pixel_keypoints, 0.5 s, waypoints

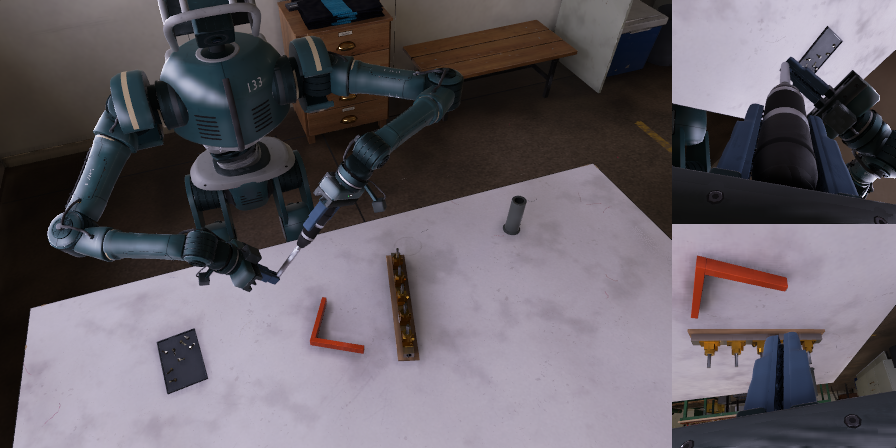R -147 124 1217, 63 36 69, -40 -62 68, 3. L -46 -1 1153, -57 71 42, -52 9 -85, 33. Base. Camera 1123, -5 -69 -72

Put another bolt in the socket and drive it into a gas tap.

R398553500440585495435568504 L510437502475497513481496489 B500500500
